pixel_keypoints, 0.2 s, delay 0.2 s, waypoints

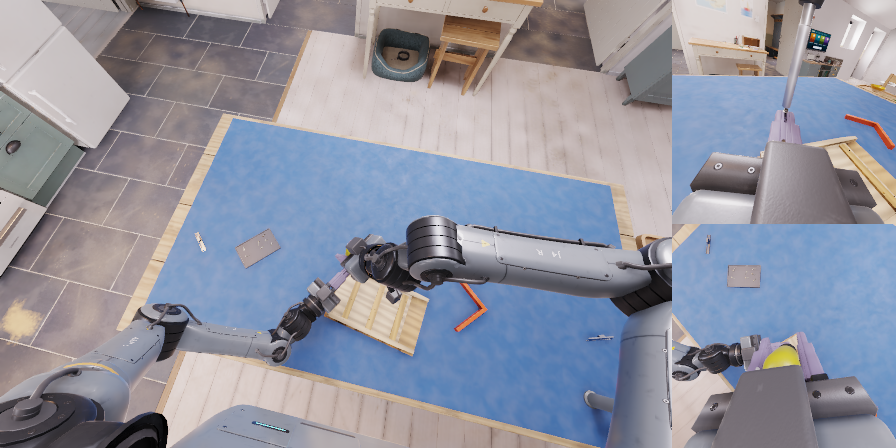R 30 70 621, -36 -1 93, 70 -67 26, 37. L 31 150 782, 69 -64 32, 72 65 -25, 2. Base. Camera 933, 0 -36 -93

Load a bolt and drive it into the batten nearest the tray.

R536551499508545506514536492 L481612486510571488507567485 B500501500
